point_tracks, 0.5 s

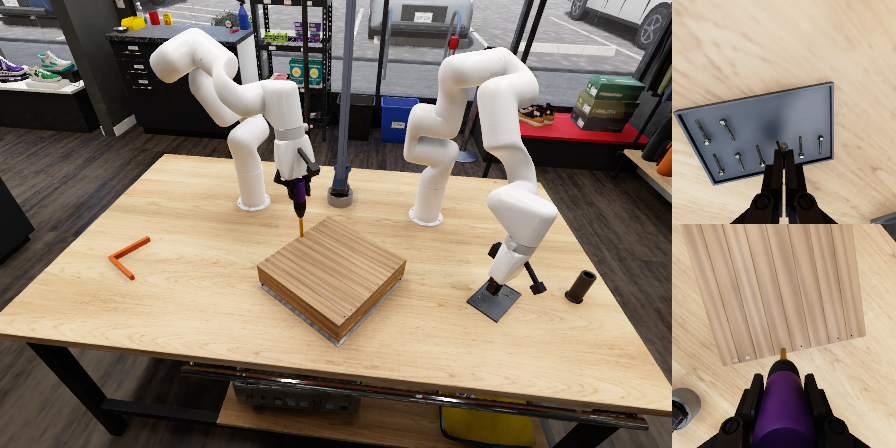R -102 -95 983, 10 87 48, -80 36 -48, 36. L 450 176 1000, -15 79 59, -82 23 -52, 2. Camera 807, 3 -78 -63
0: (291.3, 147.0, 0.925)
1: (306.6, 185.9, 0.996)
2: (289.5, 192.2, 0.969)
10: (512.8, 253.7, 0.929)
11: (491.6, 286.4, 0.994)
12: (496.1, 284.0, 1.005)

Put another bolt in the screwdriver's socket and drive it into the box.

0: (291.5, 148.9, 0.929)
1: (301.0, 189.4, 0.993)
2: (294.9, 191.7, 0.983)
10: (492.5, 243.0, 0.929)
11: (457.2, 270.5, 0.979)
12: (462.3, 273.4, 0.986)
